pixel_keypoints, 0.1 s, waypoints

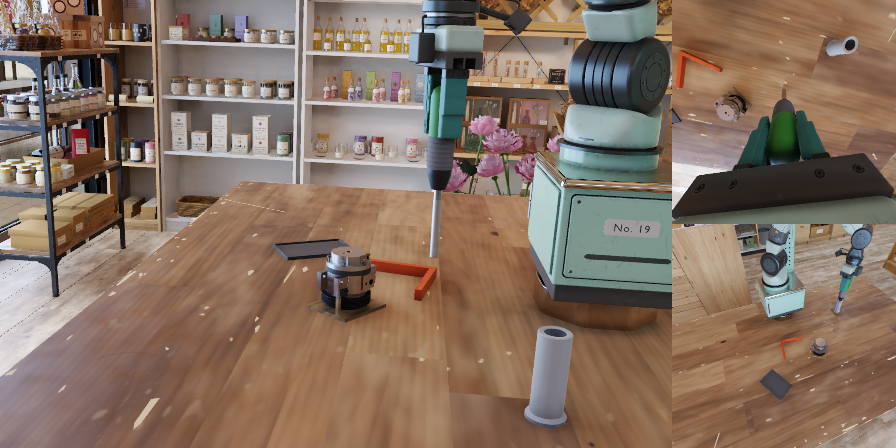R 135 -124 911, -3 97 26, 29 25 -92, 33. Camera 430, 3 -97 -26

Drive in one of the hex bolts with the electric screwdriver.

R561212596551342586562348599
